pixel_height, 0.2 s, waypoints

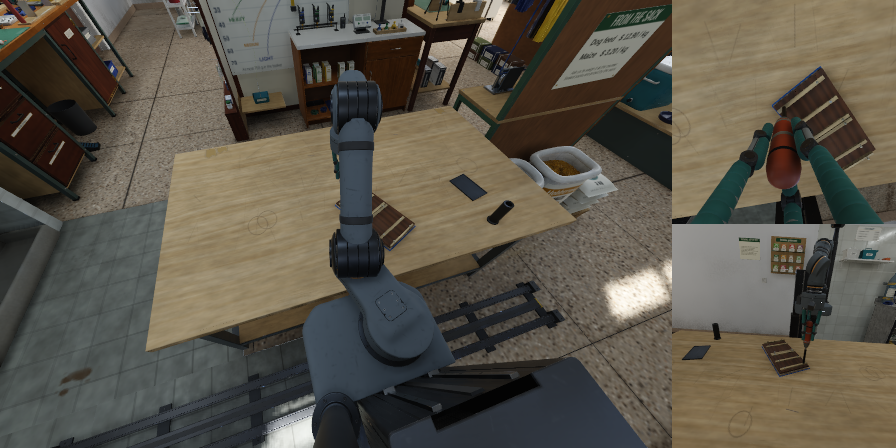R 31 619 641, 0 100 1, 68 -1 73, 33. Base. Camera 798, 0 83 56, 100 0 0

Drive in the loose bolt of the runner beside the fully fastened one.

R344174191500499500467 B500500500
